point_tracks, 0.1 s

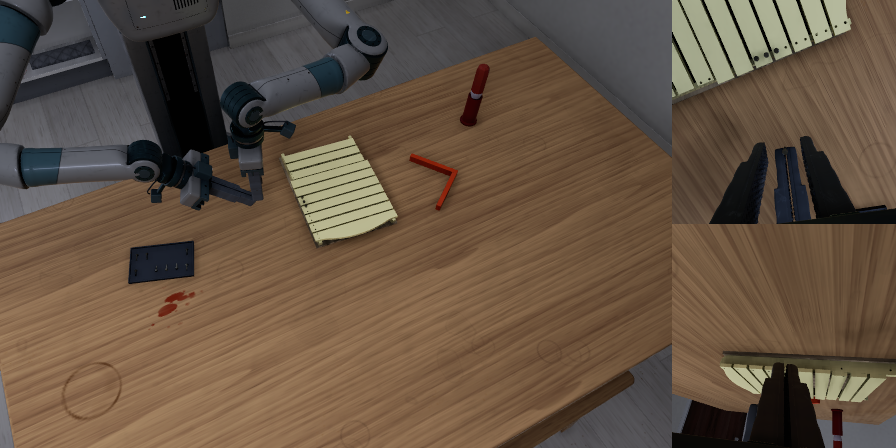R -206 -61 1318, 76 28 58, -13 -82 56, 2. L -183 -84 1289, -1 57 82, 13 82 -56, 36. Base. Camera 1133, 2 -57 -82
0: (202.7, 181.4, 1.248)
1: (248.5, 201.2, 1.312)
2: (248.1, 193.9, 1.324)
10: (250.5, 152.0, 1.190)
11: (256.8, 196.4, 1.273)
12: (255.7, 177.5, 1.305)
base: (0.000, 0.000, 0.000)

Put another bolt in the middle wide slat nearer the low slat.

0: (202.7, 181.4, 1.248)
1: (248.4, 200.9, 1.313)
2: (248.1, 194.2, 1.324)
10: (250.5, 152.2, 1.191)
11: (256.7, 195.3, 1.275)
12: (255.7, 178.9, 1.303)
